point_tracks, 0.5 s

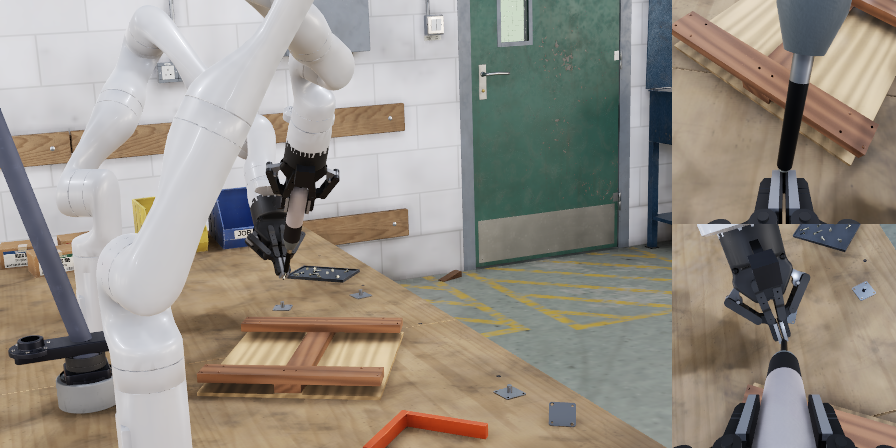R -70 -43 1739, -15 70 70, 99 10 11, 32. L -108 82 1894, 23 87 -45, -91 3 -41, 2. Camera 584, -5 -98 -21
0: (305.4, 150.0, 1.655)
1: (282.8, 197.9, 1.736)
2: (311.1, 200.8, 1.742)
10: (268.8, 212.5, 1.948)
11: (275.7, 264.6, 1.890)
12: (285.8, 264.1, 1.899)

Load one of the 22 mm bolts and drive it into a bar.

0: (305.2, 150.0, 1.654)
1: (286.7, 202.2, 1.729)
2: (306.5, 195.9, 1.749)
10: (268.4, 212.3, 1.946)
11: (277.4, 264.6, 1.891)
12: (287.0, 263.2, 1.897)
